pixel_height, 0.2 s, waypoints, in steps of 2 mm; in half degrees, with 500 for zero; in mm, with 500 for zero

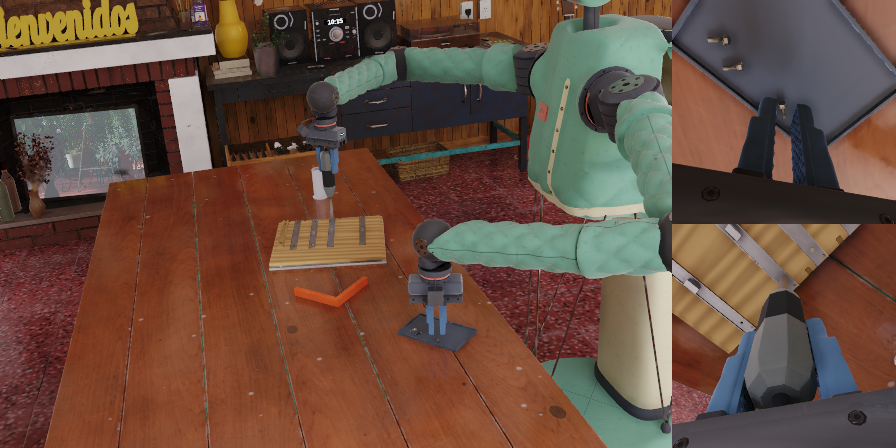R -80 714 2090, -1 100 0, -83 0 56, 34. L 148 866 1422, 0 100 0, 99 0 -12, 13. Camera 1659, -3 39 92, 100 8 0

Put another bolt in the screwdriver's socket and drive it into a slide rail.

R328168471500500500466 L436330392499500500500
